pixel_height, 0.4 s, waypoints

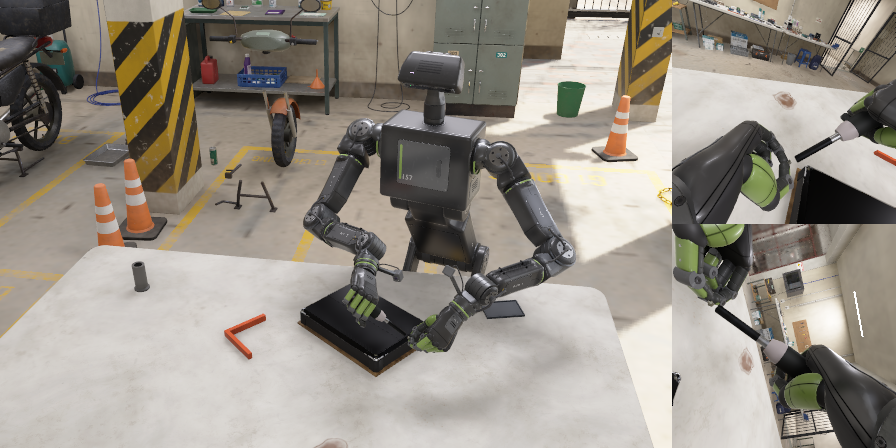R 27 973 1297, -52 71 -48, 32 -36 -88, 0, tips 35 63 103, 20 37 69, 5 35 69, -9 31 64, -22 32 59. L 174 1035 1308, -75 61 26, 23 -13 96, 0, tips 18 -40 106, 19 -52 108, 7 -45 63, -10 -43 56, -22 -42 51. Base. Camera 1147, 0 47 88, 100 1 0

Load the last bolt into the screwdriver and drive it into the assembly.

R351324173500500500500t500502499i499508489m500512490r499511485l501509492 L408340112500499500500t503482488i504517487m500500500r500500500l500500500 B500500500
